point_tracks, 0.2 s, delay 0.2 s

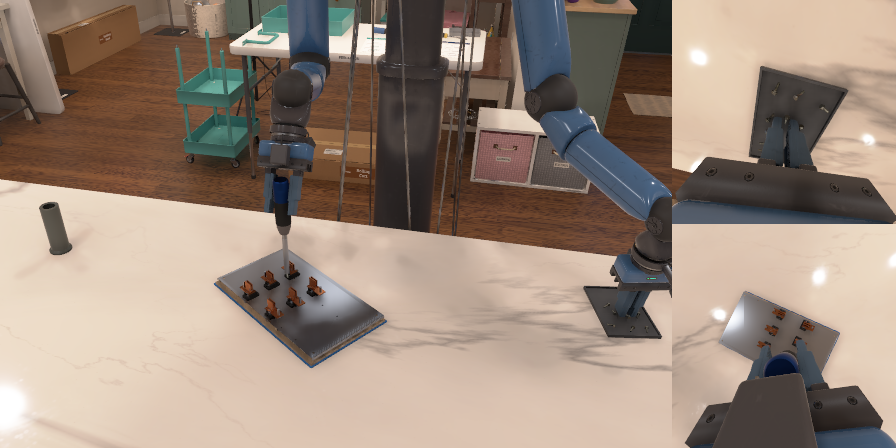R -104 -31 1130, -10 99 2, -97 -10 21, 35. L 555 160 1144, 0 75 66, -100 2 -2, 9. Camera 747, 0 -85 -52
0: (286.1, 143.4, 1.128)
1: (294.0, 208.3, 1.125)
2: (266.0, 205.4, 1.136)
10: (647.4, 262.2, 1.064)
11: (618.1, 306.7, 1.144)
12: (633.4, 306.4, 1.144)

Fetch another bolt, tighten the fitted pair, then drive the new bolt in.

0: (286.2, 142.6, 1.126)
1: (285.0, 206.7, 1.128)
2: (274.7, 205.6, 1.132)
10: (646.9, 262.6, 1.066)
11: (620.1, 307.0, 1.145)
12: (630.5, 306.8, 1.145)
